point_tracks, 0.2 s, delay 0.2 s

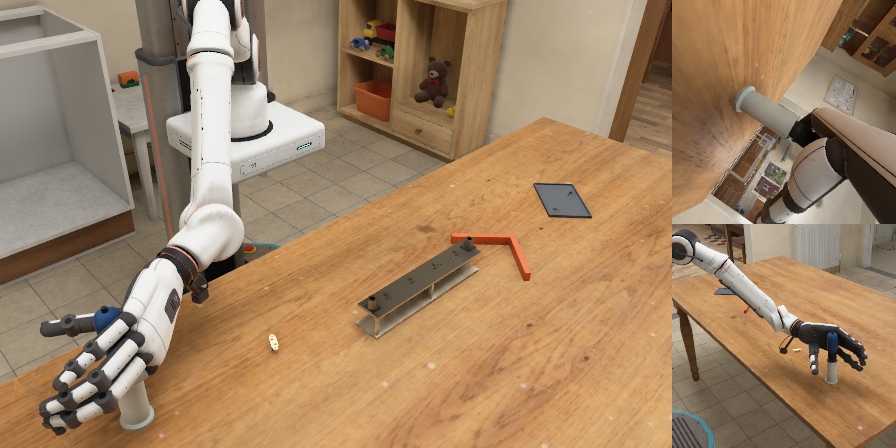R -366 195 792, -90 37 -24, 42 58 -70, 136, tips 21 -15 175, 30 144 179, 6 149 178, -18 149 173, -39 142 148. Base. Camera 717, 1 -84 -55
0: (146.5, 333.2, 0.821)
1: (52.6, 328.5, 0.847)
2: (64.1, 418.3, 0.738)
3: (0.021, -0.015, 0.175)
4: (0.030, 0.144, 0.179)
5: (0.006, 0.149, 0.178)
6: (-0.018, 0.149, 0.173)
7: (-0.039, 0.142, 0.148)
base: (0.000, 0.000, 0.000)

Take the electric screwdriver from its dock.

0: (146.4, 333.2, 0.820)
1: (57.2, 364.6, 0.799)
2: (58.6, 376.0, 0.785)
3: (0.047, 0.089, 0.149)
4: (0.029, 0.057, 0.095)
5: (0.008, 0.055, 0.098)
6: (-0.014, 0.050, 0.100)
7: (-0.030, 0.049, 0.113)
